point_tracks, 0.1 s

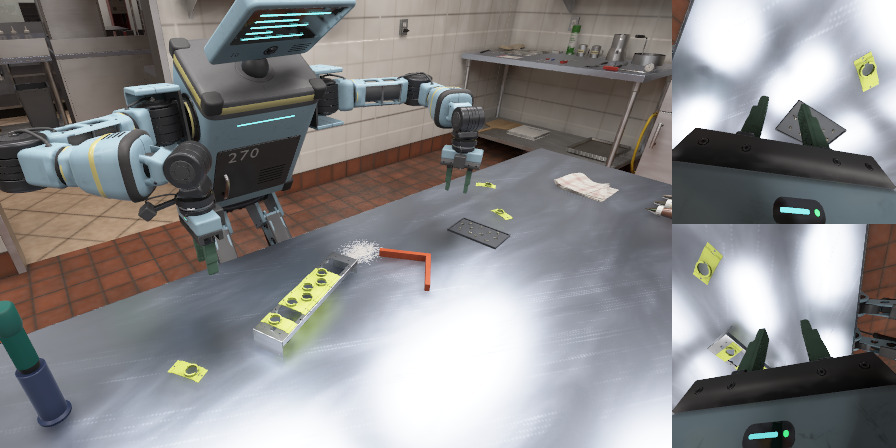R -261 76 815, 0 87 50, -60 -40 70, 46. L 368 -112 1225, 0 87 49, 92 20 -35, 42. Base. Camera 601, 0 -87 -49
0: (196.2, 208.0, 0.756)
1: (212.6, 268.2, 0.793)
2: (200.5, 253.0, 0.838)
10: (461.9, 148.4, 1.166)
11: (466.2, 188.0, 1.214)
12: (445.4, 184.6, 1.236)
base: (0.000, 0.000, 0.000)

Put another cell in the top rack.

0: (196.3, 207.9, 0.756)
1: (212.7, 268.1, 0.792)
2: (200.6, 253.0, 0.838)
10: (469.4, 144.2, 1.201)
11: (473.3, 182.8, 1.250)
12: (452.9, 179.7, 1.271)
